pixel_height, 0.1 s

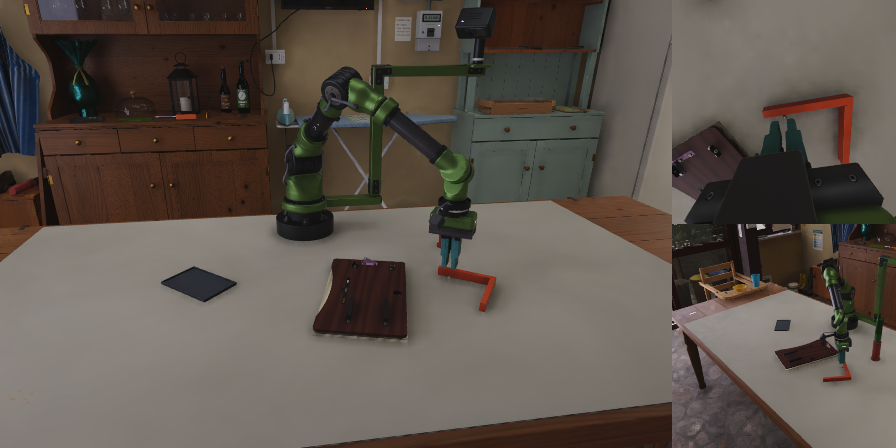R 263 459 944, 3 100 4, 90 -1 -44, 10. Camera 507, 0 36 93, 100 0 0

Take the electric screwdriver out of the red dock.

R450250067513495495540
